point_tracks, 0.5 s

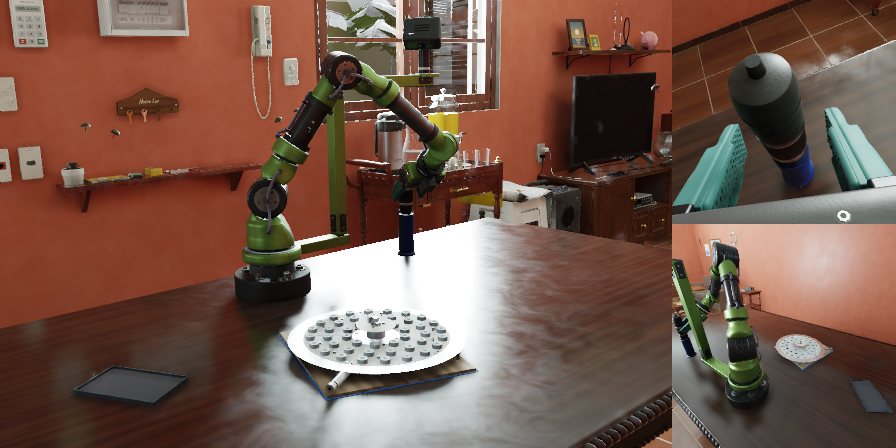R 187 -81 1772, -29 45 84, 92 -12 38, 64. Camera 1228, -3 -98 -21
0: (426.0, 167.5, 1.671)
1: (392.8, 193.3, 1.756)
2: (421.5, 190.1, 1.788)

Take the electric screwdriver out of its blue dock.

0: (424.2, 169.0, 1.677)
1: (391.3, 194.7, 1.762)
2: (419.9, 191.4, 1.794)
